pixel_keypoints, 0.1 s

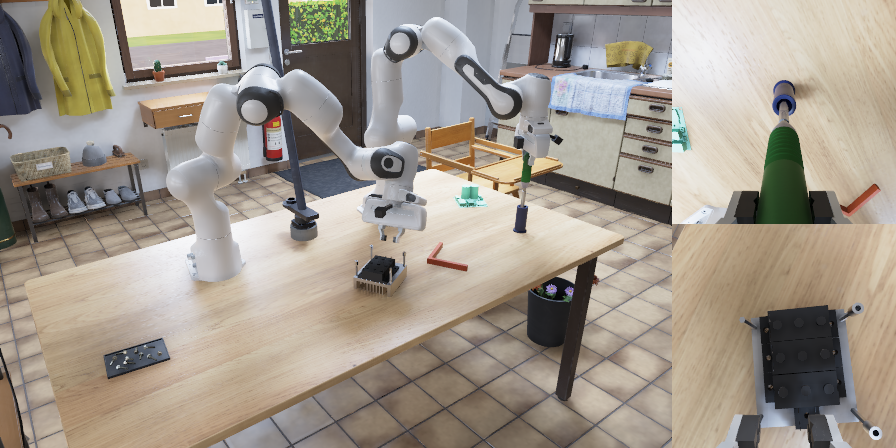R 162 41 1596, -18 98 -2, -84 -14 52, 29. L 662 -222 1829, 3 91 41, 7 41 -91, 30. Camera 845, -3 -91 -41

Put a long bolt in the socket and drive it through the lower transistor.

R552459460553521467541517466 L695340491692392499689390484
